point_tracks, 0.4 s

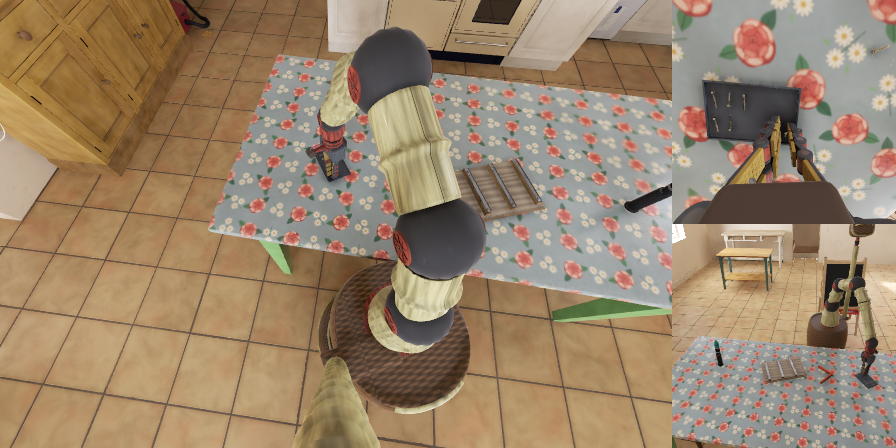R -11 -198 1004, 0 40 92, 52 79 -34, 11. Base. Camera 1623, 0 -40 -91
0: (331.8, 151.3, 0.893)
1: (330.1, 168.6, 1.009)
2: (334.3, 174.4, 0.998)
base: (0.000, 0.000, 0.000)

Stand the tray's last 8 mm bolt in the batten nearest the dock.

0: (331.6, 151.8, 0.895)
1: (330.7, 170.0, 1.009)
2: (333.4, 173.7, 1.002)
